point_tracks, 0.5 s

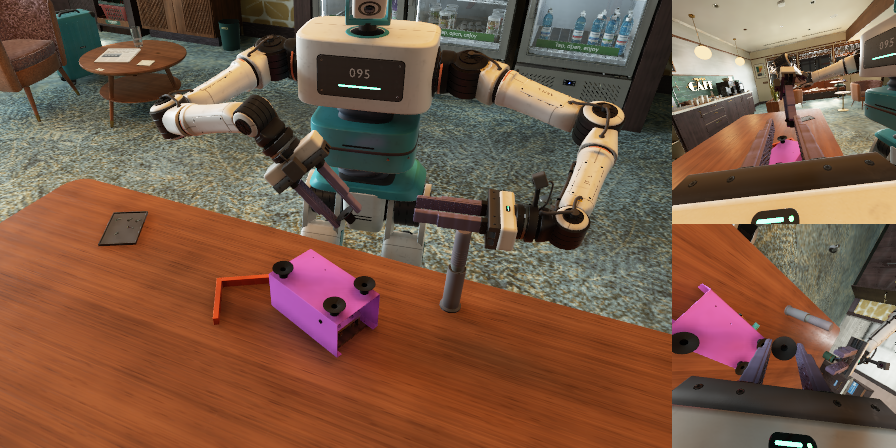R 18 -21 1030, 66 69 30, 75 -54 -38, 44. L 160 -28 962, -97 -14 19, 23 -57 79, 36. Base. Camera 837, 0 -81 -59
0: (303.6, 169.2, 0.993)
1: (332.2, 221.3, 1.042)
2: (356.4, 203.6, 1.017)
10: (486.7, 216.5, 0.939)
11: (422.1, 199.8, 0.984)
12: (419.1, 216.1, 0.939)
base: (0.000, 0.000, 0.000)

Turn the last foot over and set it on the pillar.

0: (308.7, 171.0, 1.005)
1: (304.4, 223.6, 1.073)
2: (332.4, 219.2, 1.072)
10: (486.6, 216.4, 0.939)
11: (422.0, 199.7, 0.984)
12: (418.9, 216.1, 0.939)
